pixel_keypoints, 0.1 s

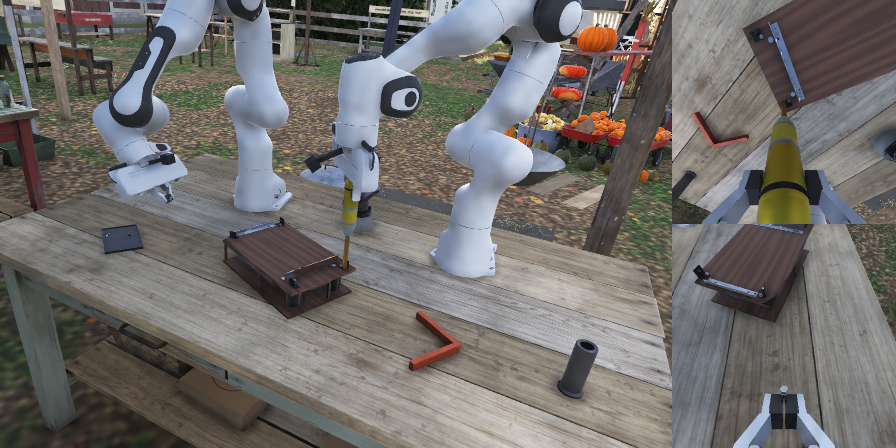R -446 -69 1211, 57 82 4, -47 37 -80, 2. L 35 -74 1020, -6 90 44, -29 -43 85, 34. Camera 648, 8 -90 -43

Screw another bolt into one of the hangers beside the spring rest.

R308412505341458490337461495 L519373502513449488516454516
